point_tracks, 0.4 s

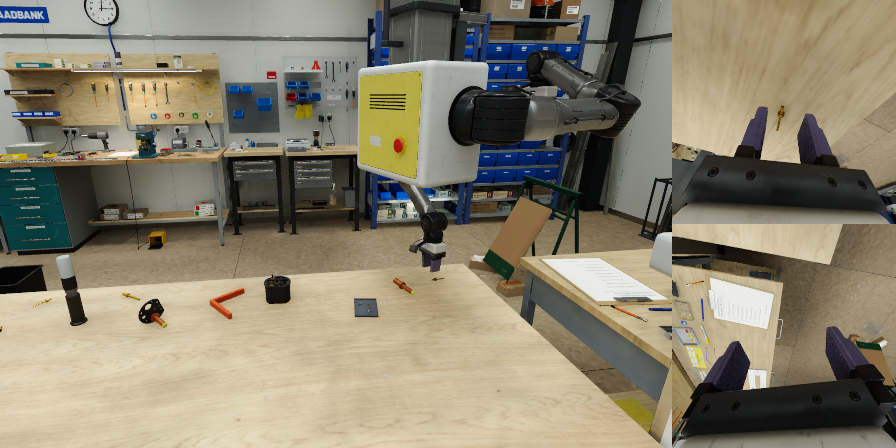R 645 -338 1267, 1 95 32, -45 -28 85, 94. L 360 159 1480, 1 95 32, -41 -28 87, 40. Base. Camera 689, -1 -95 -32
0: (539.3, 79.9, 1.229)
1: (549.6, 120.2, 1.219)
2: (518.5, 118.3, 1.316)
10: (432.0, 235.3, 1.442)
11: (425.1, 262.1, 1.506)
12: (434.9, 268.0, 1.454)
base: (0.000, 0.000, 0.000)

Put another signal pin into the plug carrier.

0: (539.3, 79.9, 1.229)
1: (549.6, 120.2, 1.219)
2: (518.5, 118.3, 1.315)
10: (432.1, 243.0, 1.452)
11: (426.4, 270.1, 1.508)
12: (433.5, 274.6, 1.471)
